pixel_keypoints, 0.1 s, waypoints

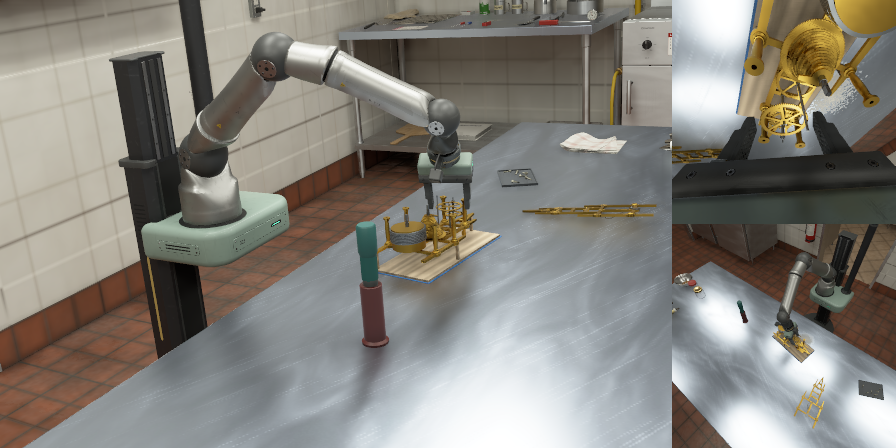R 246 -47 1856, 16 74 65, -97 -1 25, 68. Base. Camera 1443, -9 -94 -32

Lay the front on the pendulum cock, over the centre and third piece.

R607397497631462497590461497 B500500500
